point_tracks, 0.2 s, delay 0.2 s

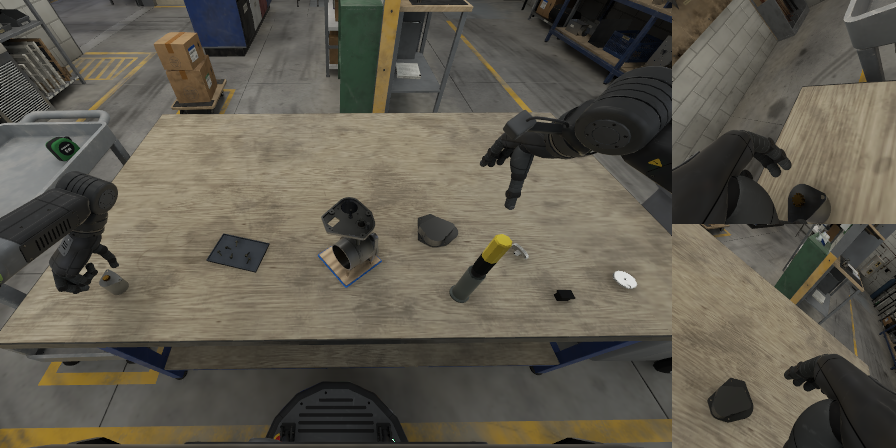R 312 -83 520, 0 63 78, 0 -78 63, 96, tips 15 -12 123, 21 106 124, 4 106 125, -13 107 122, -28 104 102. L -564 118 639, 1 63 78, 62 -61 49, 54, tips 15 -12 125, 24 -81 126, 6 -81 125, -10 -40 66, -21 -39 59. Base. Head 0 50. Camera 1411, 0 -63 -78
0: (532.6, 122.4, 0.427)
1: (509.5, 201.6, 0.484)
2: (486.6, 160.5, 0.557)
3: (0.015, -0.012, 0.123)
4: (0.021, 0.106, 0.124)
5: (0.004, 0.106, 0.125)
6: (-0.013, 0.107, 0.122)
7: (-0.028, 0.104, 0.102)
10: (55.4, 244.1, 0.545)
11: (112.6, 262.2, 0.657)
12: (79.5, 284.2, 0.621)
13: (0.015, -0.012, 0.125)
14: (0.024, -0.081, 0.126)
15: (0.006, -0.081, 0.125)
16: (-0.010, -0.040, 0.066)
17: (-0.021, -0.039, 0.059)
base: (0.000, 0.000, 0.000)
head: (0.000, 0.871)

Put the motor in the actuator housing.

0: (533.0, 122.5, 0.427)
1: (509.6, 201.6, 0.484)
2: (486.8, 160.5, 0.556)
10: (56.2, 244.9, 0.547)
11: (113.0, 262.9, 0.658)
12: (80.2, 284.8, 0.622)
